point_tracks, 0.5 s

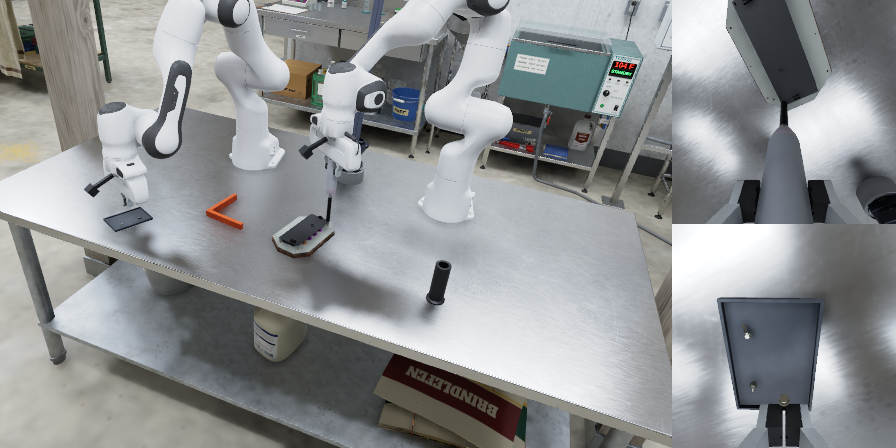R -603 -66 1469, -7 85 53, -70 -42 58, 2. L -9 -156 1421, -9 84 53, -56 -49 67, 32. Camera 842, 8 -84 -54
0: (120.8, 162.6, 1.406)
1: (128.9, 201.7, 1.463)
2: (125.4, 198.8, 1.476)
10: (335.6, 126.9, 1.357)
11: (326.7, 163.5, 1.439)
12: (336.9, 171.1, 1.404)

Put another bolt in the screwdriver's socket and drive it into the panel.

0: (124.3, 152.5, 1.393)
1: (136.3, 193.3, 1.441)
2: (137.0, 190.6, 1.458)
10: (335.4, 128.2, 1.359)
11: (329.6, 166.9, 1.430)
12: (333.6, 169.9, 1.417)
